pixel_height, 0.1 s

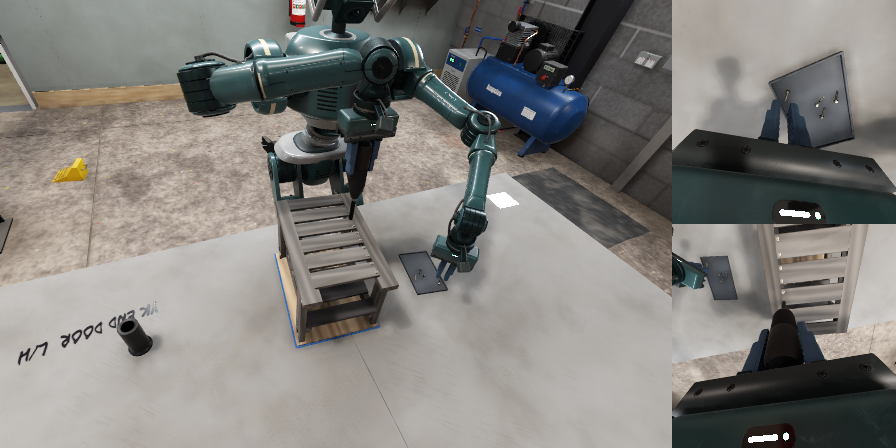R 90 375 580, 0 100 -1, -91 0 -42, 37. L 382 704 564, 1 100 -1, -92 1 39, 12. Base. Camera 735, 7 69 72, 99 -10 0

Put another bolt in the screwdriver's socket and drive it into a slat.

R359166357501500500464 L442273031 B500500500
